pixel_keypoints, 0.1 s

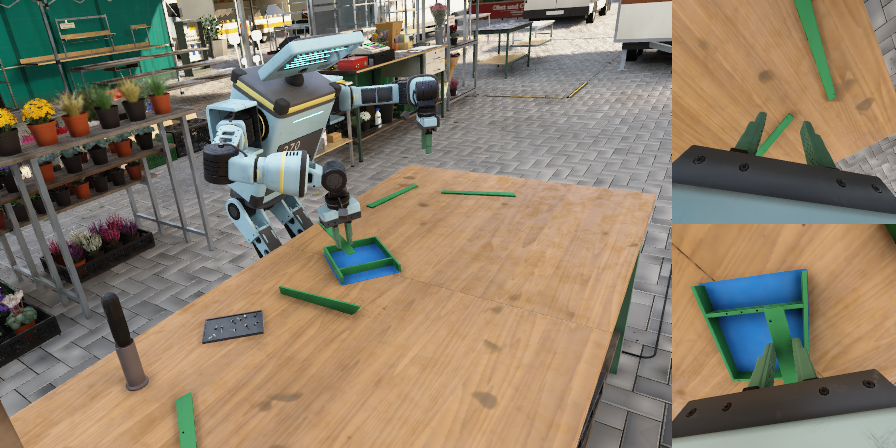R 23 53 1423, 14 87 46, -91 29 -28, 24. L 333 -279 1804, 8 90 42, -8 -41 91, 48. Base. Camera 1484, -9 -91 -41

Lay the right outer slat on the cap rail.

R501478505509533498502535503 L589337500587382500591390500
